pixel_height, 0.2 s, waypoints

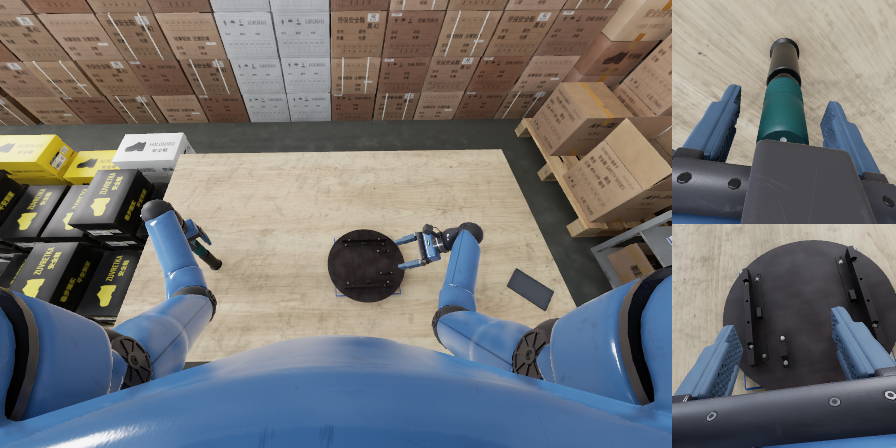R 226 821 353, -78 62 -1, -2 0 100, 80. L -491 821 379, 0 100 0, 82 0 57, 74. Base. Camera 993, 0 87 50, 100 0 0

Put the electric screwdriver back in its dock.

R400253171500500500500 L191242205500500500505 B500500500
